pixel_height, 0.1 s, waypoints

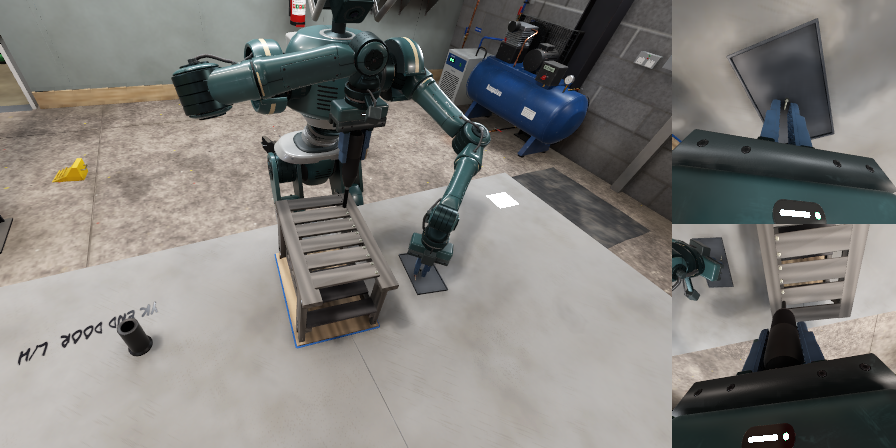R 75 377 625, 0 100 0, -91 0 -42, 37. L 324 719 584, 1 100 0, 95 -1 -32, 12. Base. Camera 735, 7 69 72, 99 -10 0

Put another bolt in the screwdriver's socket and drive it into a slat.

R351155354500500500464 L420270016500500500495 B500500500
